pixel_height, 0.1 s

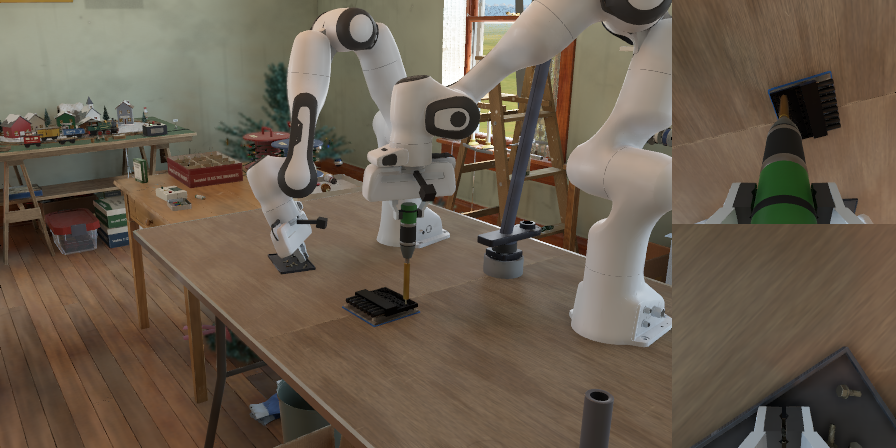R -101 616 1697, 41 91 -10, -24 0 -97, 3. L 149 400 1365, -1 100 -1, -96 -1 -28, 35. Camera 635, -1 30 96, 100 2 0

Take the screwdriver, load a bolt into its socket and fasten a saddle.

R302255019500500500498 L408212235500500500465
